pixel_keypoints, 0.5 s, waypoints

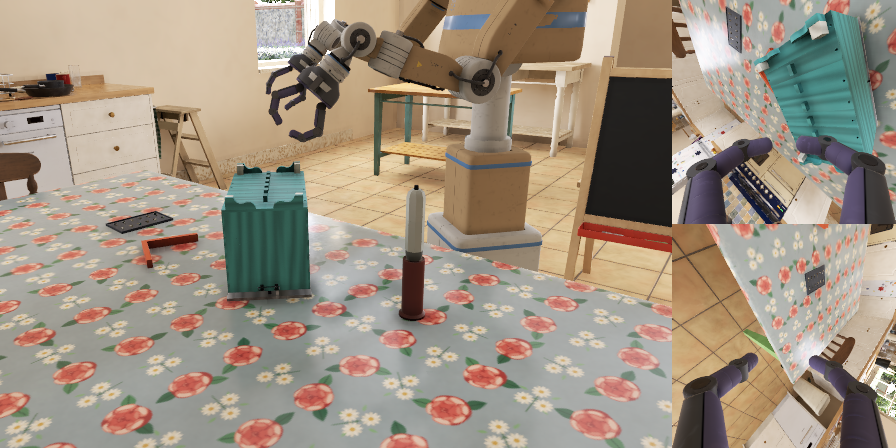R -174 -384 1691, -63 77 10, -70 -51 -51, 58, tips 0 -38 146, 0 37 147. L -109 -191 1140, -65 74 18, 74 67 -7, 24, tips 0 21 130, 0 -20 130. Base. Camera 494, -1 -94 -33

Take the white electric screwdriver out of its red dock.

R469263500455323501433296498t500500500i500501500 L487290500456369500440348500t500500500i500500500 B500500500
